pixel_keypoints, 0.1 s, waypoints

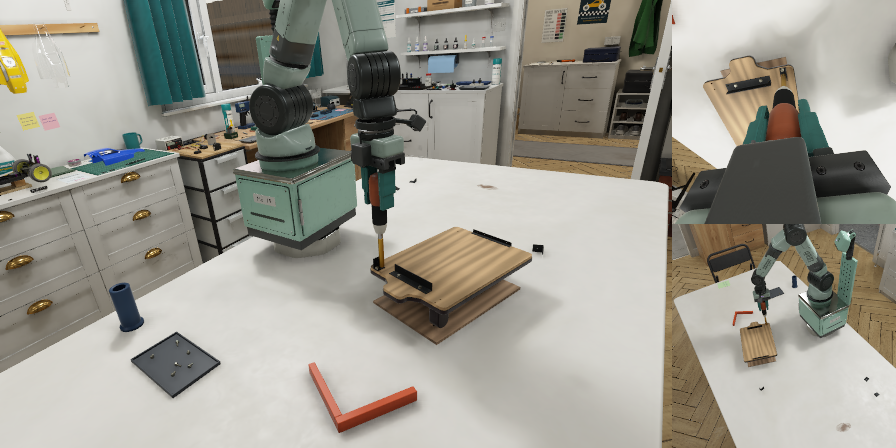R 82 -47 775, 9 91 41, -58 -29 76, 34. Camera 517, -8 -91 -41

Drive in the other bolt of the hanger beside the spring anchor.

R539373503545467519539463486
